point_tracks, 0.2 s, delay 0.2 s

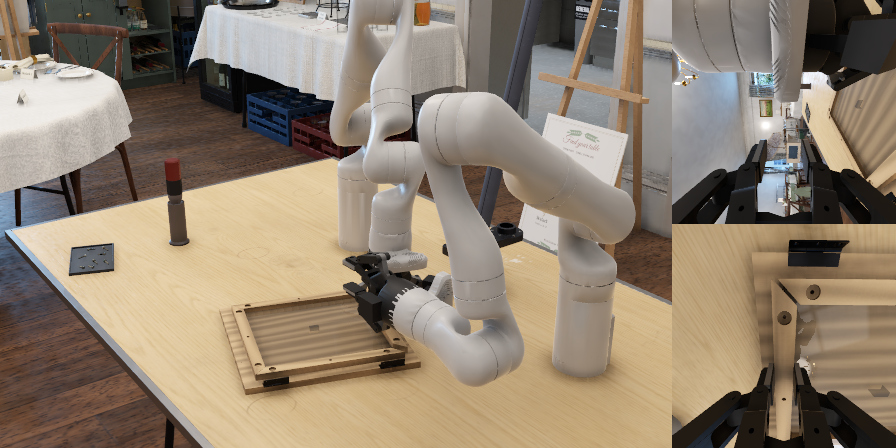R 92 168 1638, -2 88 48, -96 11 -24, 19. L 32 87 1461, -56 -30 77, 2 93 37, 38. Camera 821, -2 -93 -37
0: (388.3, 258.8, 1.580)
1: (395.3, 313.6, 1.643)
2: (374.9, 316.5, 1.633)
10: (400.0, 303.6, 1.369)
11: (354.6, 292.7, 1.472)
12: (354.1, 260.3, 1.450)

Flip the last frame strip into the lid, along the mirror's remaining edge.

0: (386.0, 262.7, 1.582)
1: (388.3, 318.0, 1.642)
2: (377.7, 319.5, 1.638)
10: (400.0, 303.7, 1.369)
11: (354.6, 292.7, 1.472)
12: (354.1, 260.3, 1.450)
